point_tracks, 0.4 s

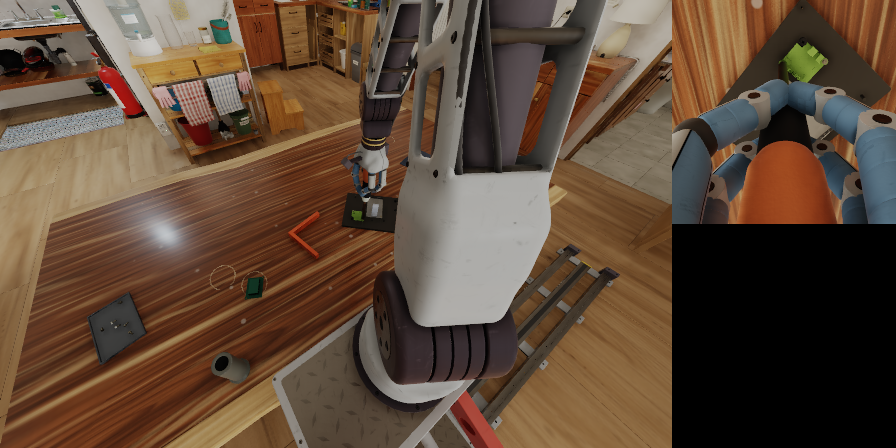R 93 -105 675, 1 63 78, -54 -65 53, 0, tips 20 -3 146, 18 8 146, -18 6 146, -18 -6 146. Base. Head -34 50. Camera 1364, 0 -64 -77
0: (370.6, 153.4, 0.582)
1: (368.0, 190.0, 0.670)
2: (363.9, 186.3, 0.680)
3: (0.020, -0.003, 0.146)
4: (0.018, 0.008, 0.146)
5: (-0.018, 0.006, 0.146)
6: (-0.018, -0.006, 0.146)
base: (0.000, 0.000, 0.000)
head: (-0.595, 0.873)

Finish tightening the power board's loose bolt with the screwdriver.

0: (370.7, 153.8, 0.582)
1: (368.1, 190.4, 0.669)
2: (364.0, 186.6, 0.680)
3: (0.018, 0.008, 0.140)
4: (0.018, -0.008, 0.138)
5: (-0.018, -0.010, 0.137)
6: (-0.018, 0.010, 0.138)
